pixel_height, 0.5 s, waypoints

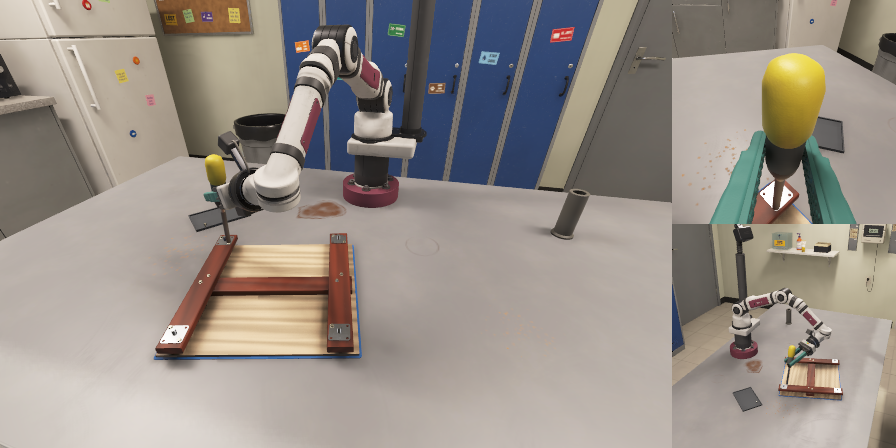R -240 269 565, -64 36 68, 73 -1 69, 29. Camera 434, -1 52 85, 100 2 0

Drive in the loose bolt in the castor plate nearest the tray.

R218193163500500499471
